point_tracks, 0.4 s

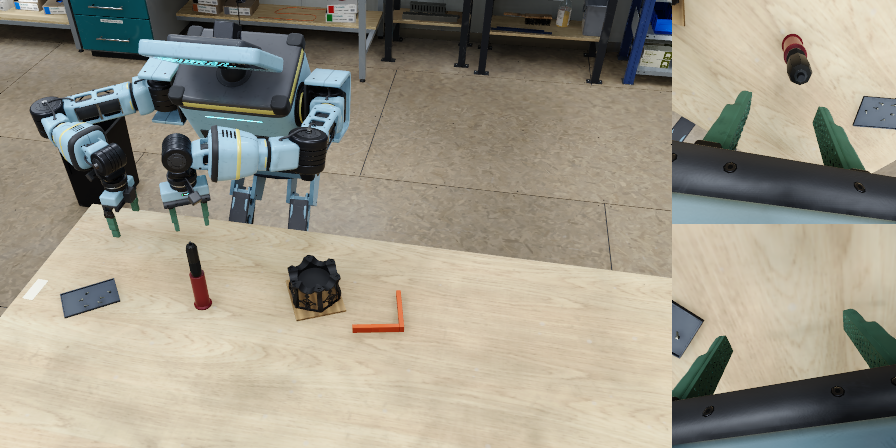R -601 -12 1973, 3 77 64, 23 -62 75, 110. L -359 -3 1714, 3 77 64, -96 20 -20, 62. Base. Camera 2098, -3 -77 -64
0: (115.3, 185.1, 1.897)
1: (114.3, 233.3, 1.924)
2: (135.0, 205.2, 2.021)
10: (182.5, 182.9, 1.637)
11: (174.0, 224.9, 1.706)
12: (207.0, 218.5, 1.722)
base: (0.000, 0.000, 0.000)

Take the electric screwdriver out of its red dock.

0: (115.2, 185.1, 1.896)
1: (114.3, 233.4, 1.924)
2: (135.0, 205.2, 2.021)
10: (178.7, 189.3, 1.621)
11: (170.4, 231.7, 1.690)
12: (203.6, 224.8, 1.707)
